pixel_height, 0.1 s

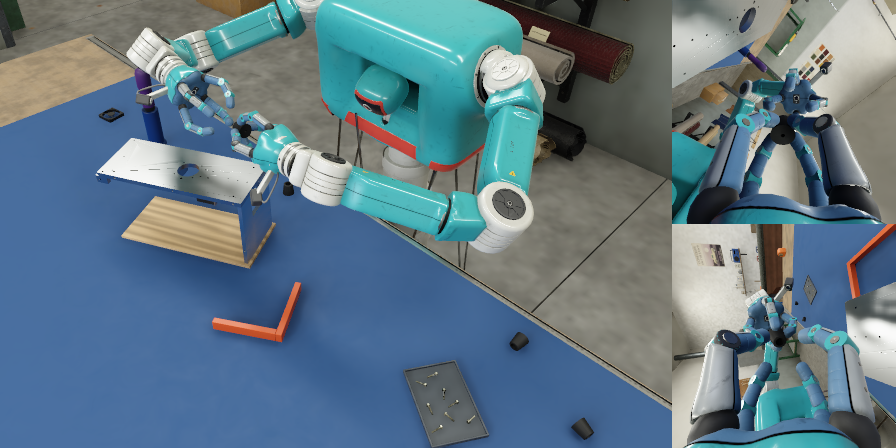R -210 609 980, 68 24 -69, 38 69 62, 46, tips 0 -29 123, 29 0 123, 0 30 123, -29 0 123. L -160 612 938, -69 5 72, -72 -5 -69, 18, tips 0 14 123, 16 0 123, 0 -18 123, -16 0 123. Base. Camera 910, 0 66 75, 100 -1 0

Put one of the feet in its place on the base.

R218115301500500500501t500500500i500500500m500500500r500500500 L238128300507499500485t500486492i480499489m500523487r520499489 B500500500
